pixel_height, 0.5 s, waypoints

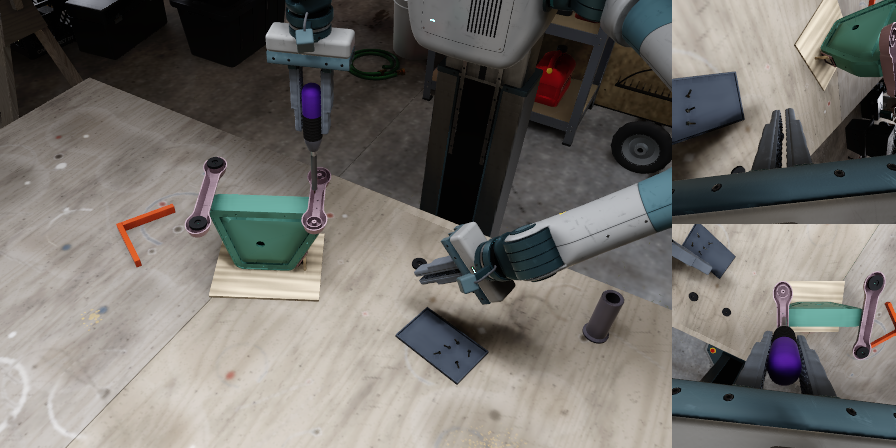R -37 603 861, 0 100 0, -98 0 19, 33. L 165 843 733, -48 74 47, -56 -68 48, 6. Base. Camera 976, 0 70 72, 100 0 0

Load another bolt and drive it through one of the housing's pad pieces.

R311122373500500500490 L433296102513423441502 B500500500
